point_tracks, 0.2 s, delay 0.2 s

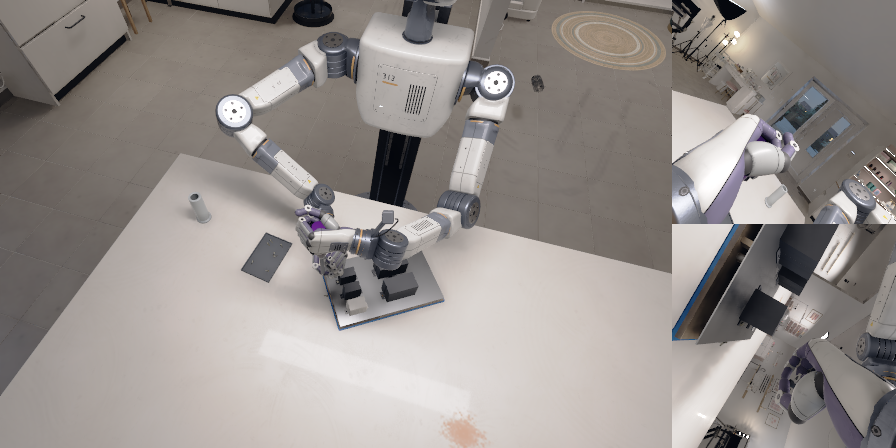R -39 139 1003, -44 84 -32, 90 38 -23, 0, tips 18 41 106, 19 53 107, 6 44 66, -10 42 59, -22 41 54. L -84 -28 853, -68 -63 37, 71 -45 54, 0, tips 38 -65 101, 20 -36 72, 5 -35 72, -9 -31 71, -24 -34 71. Base. Camera 1784, 2 -56 -83
0: (340.1, 236.9, 1.041)
1: (317.1, 273.9, 1.005)
2: (323.8, 277.0, 1.001)
3: (0.018, 0.041, 0.106)
4: (0.019, 0.053, 0.107)
5: (0.006, 0.044, 0.066)
6: (-0.010, 0.042, 0.059)
7: (-0.022, 0.041, 0.054)
10: (334.1, 245.2, 0.809)
11: (301.4, 208.6, 0.859)
12: (294.6, 212.5, 0.848)
13: (0.038, -0.065, 0.101)
14: (0.020, -0.036, 0.072)
15: (0.005, -0.035, 0.072)
16: (-0.009, -0.031, 0.071)
17: (-0.024, -0.034, 0.071)
base: (0.000, 0.000, 0.000)

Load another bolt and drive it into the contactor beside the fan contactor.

0: (338.9, 235.3, 1.043)
1: (317.0, 272.7, 1.006)
2: (323.7, 275.7, 1.002)
3: (0.019, 0.045, 0.104)
4: (0.020, 0.048, 0.104)
5: (0.006, 0.044, 0.065)
6: (-0.010, 0.042, 0.058)
7: (-0.021, 0.042, 0.052)
10: (334.3, 244.7, 0.808)
11: (301.4, 208.4, 0.859)
12: (294.6, 212.2, 0.848)
13: (0.034, -0.068, 0.100)
14: (0.021, -0.042, 0.051)
15: (0.005, -0.041, 0.051)
16: (-0.010, -0.042, 0.047)
17: (-0.023, -0.041, 0.045)
